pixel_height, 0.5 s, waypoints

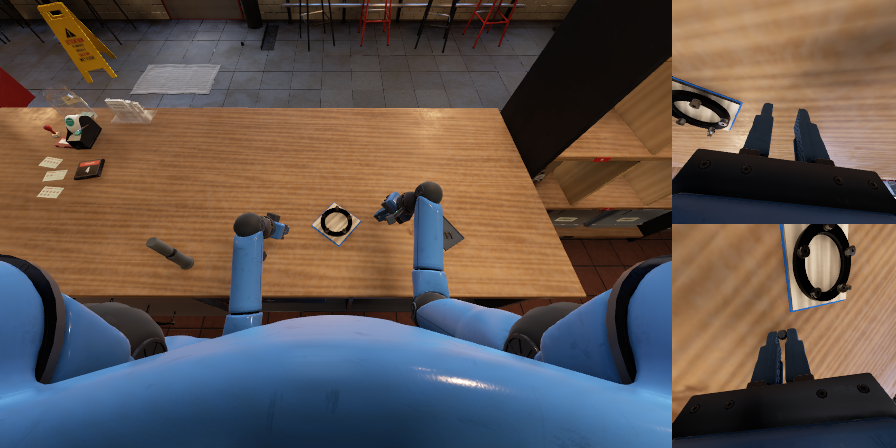R 159 762 437, -46 87 19, -71 -49 51, 11. L -195 770 390, 16 89 43, -94 0 34, 28. Base. Head 0 62. Camera 846, 0 88 47, 100 0 0

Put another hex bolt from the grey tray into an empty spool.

R359213084462546512489 L280228075500499500500 B500500500 E500501
